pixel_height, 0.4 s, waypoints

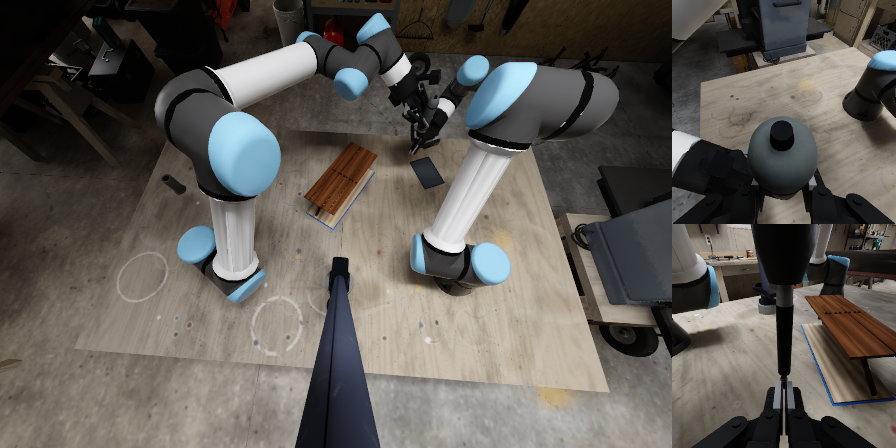R 300 684 585, -58 40 -71, -78 1 63, 2. L 276 526 569, 67 67 -31, -43 1 -90, 31. Camera 839, 0 93 37, 100 0 0

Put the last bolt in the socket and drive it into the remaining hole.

R414147156500500500498 L422119304500500500479
